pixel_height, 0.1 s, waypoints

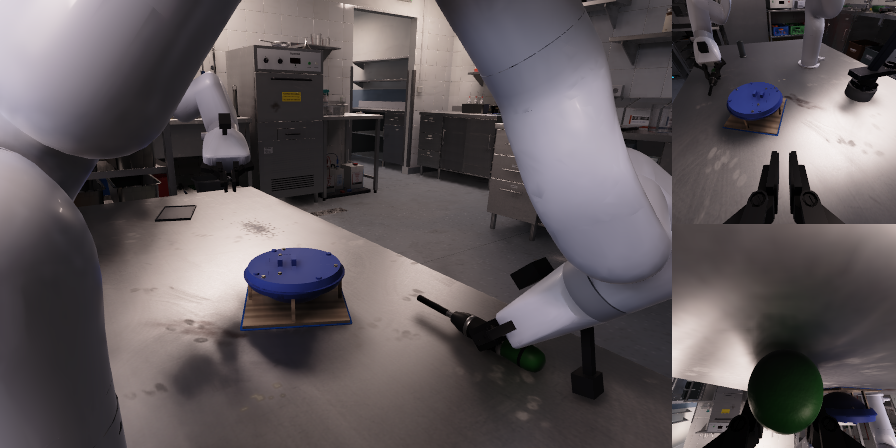R 228 313 501, -39 72 57, -82 0 -57, 33. L -226 173 855, 25 47 -84, -96 0 -29, 10. Camera 343, 0 30 95, 100 -1 0

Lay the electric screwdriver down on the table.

R495329031500500500467 L228179170500499500500
